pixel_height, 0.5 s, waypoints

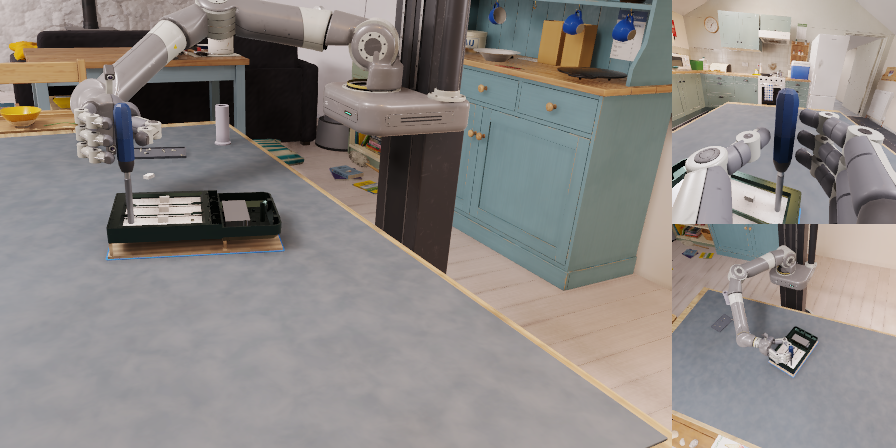R -356 285 1062, 47 2 -88, -88 -3 -47, 35, tips 0 -30 175, 30 28 178, 0 28 178, -30 28 178. Base. Camera 490, 2 37 93, 100 -5 0

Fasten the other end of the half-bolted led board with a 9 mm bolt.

R122138205502495498498t500501500i500500500m500500500r500500500 B500500500
